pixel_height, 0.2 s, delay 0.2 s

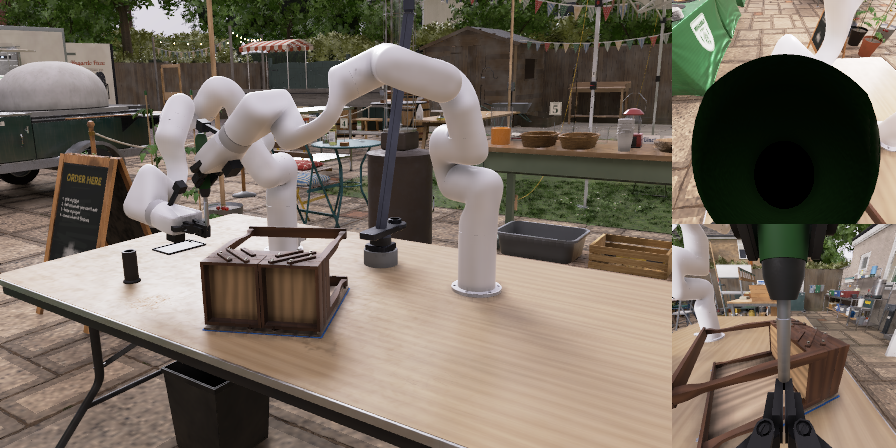R -345 366 1496, 79 12 -60, -60 0 -80, 2. L -321 230 1477, -58 63 52, 67 0 74, 29. Camera 544, -1 23 97, 100 3 0

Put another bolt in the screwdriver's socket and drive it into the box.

R201229178500500500511 L205176314501500500471
